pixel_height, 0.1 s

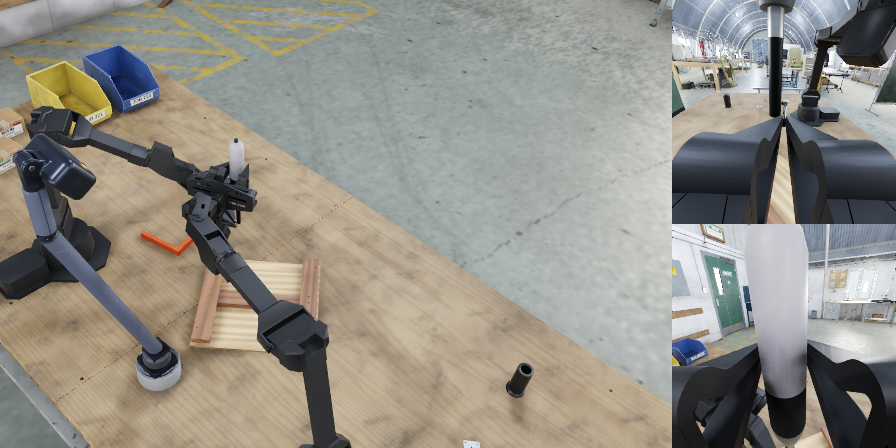R -121 904 1108, 31 3 95, 95 -3 -31, 32. L -135 1064 1095, 67 8 -74, -74 1 -67, 2. Camera 1339, 7 69 72, 99 -10 0

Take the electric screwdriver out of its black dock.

R239167435500509500490 L232223276500491500498
